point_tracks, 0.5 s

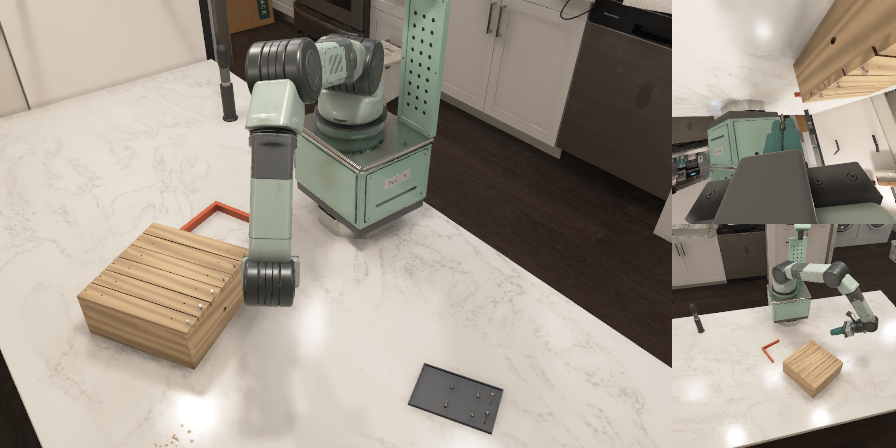R -118 75 1117, -9 -5 99, -100 0 -9, 6. Camera 913, 0 -78 -62
0: (269.6, 272.4, 0.998)
1: (277.9, 263.8, 1.118)
2: (263.6, 263.8, 1.116)

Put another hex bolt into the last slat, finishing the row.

0: (242.3, 260.6, 1.079)
1: (248.5, 241.3, 1.195)
2: (238.2, 242.4, 1.193)
